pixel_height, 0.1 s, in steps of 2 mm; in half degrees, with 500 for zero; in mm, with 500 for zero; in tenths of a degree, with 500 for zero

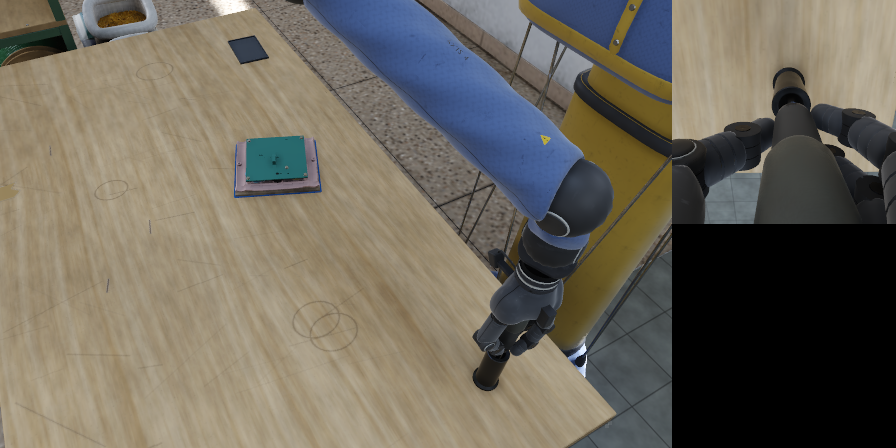R 287 779 431, 1 100 -2, 92 0 40, 14, tips 0 -15 176, 15 29 178, -15 13 176. Base. Camera 1696, 1 75 66, 100 -1 0

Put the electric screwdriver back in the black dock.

R504343457500500500487t500518491i500484496m500487494 B500500500
